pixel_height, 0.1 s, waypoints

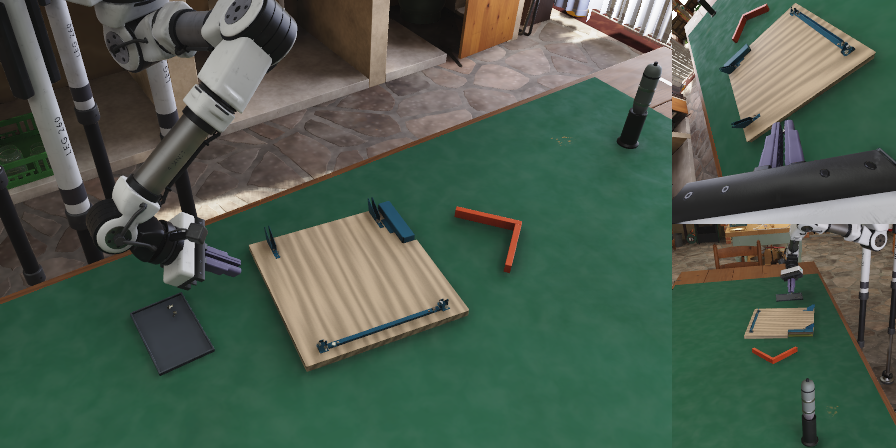R -175 807 785, 69 67 28, 10 29 -95, 5. Base. Camera 896, 0 67 74, 100 0 0

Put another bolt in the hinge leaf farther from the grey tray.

R269249087515520531501 B500501500
